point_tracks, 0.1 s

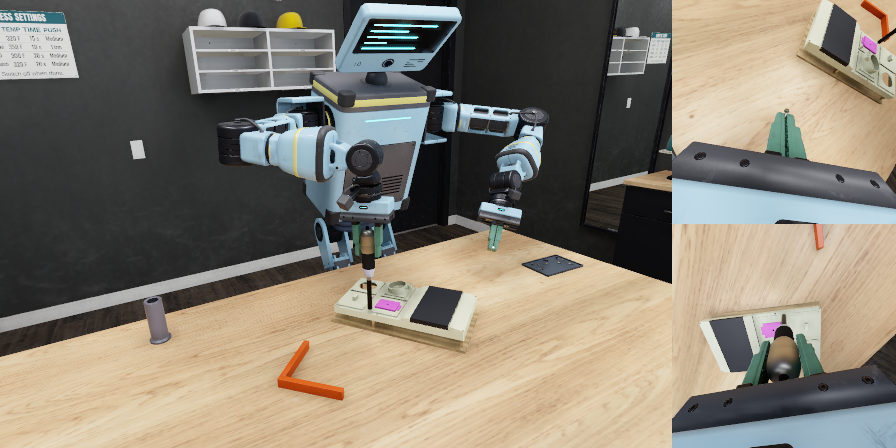R 72 59 892, 6 95 31, -93 -6 36, 34. L 446 64 1130, -30 90 -30, -94 -23 26, 2. Base. Camera 1294, -5 -95 -31
0: (365.5, 197.5, 0.855)
1: (378.9, 250.3, 0.883)
2: (355.7, 248.2, 0.902)
10: (499.3, 207.9, 1.166)
11: (487.8, 244.6, 1.132)
12: (495.7, 246.4, 1.127)
base: (0.000, 0.000, 0.000)

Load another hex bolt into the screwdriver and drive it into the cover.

0: (365.5, 199.2, 0.856)
1: (371.5, 251.2, 0.890)
2: (363.0, 250.4, 0.897)
10: (490.6, 209.0, 1.166)
11: (476.7, 242.8, 1.122)
12: (484.1, 244.7, 1.115)
